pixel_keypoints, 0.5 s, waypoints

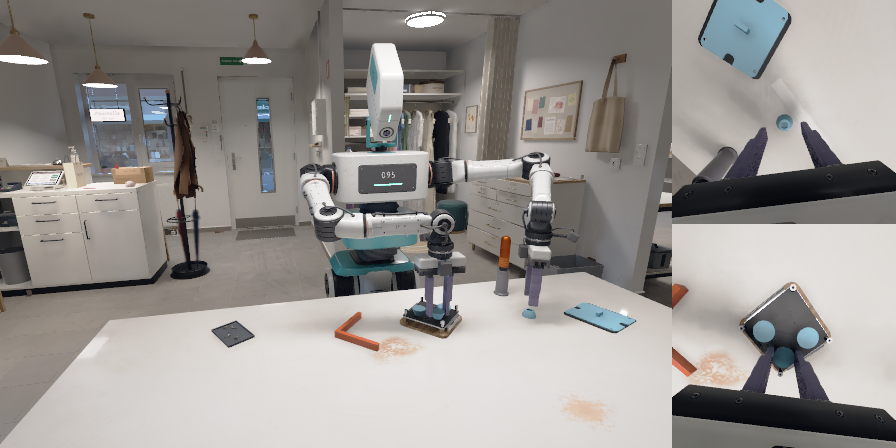R 288 246 1004, 3 97 24, 99 -6 11, 37. L 582 217 1058, 2 97 24, -32 23 -92, 62. Base. Camera 535, -2 -97 -24

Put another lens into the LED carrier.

R601571501591632501607629500 L697550500 B500500500
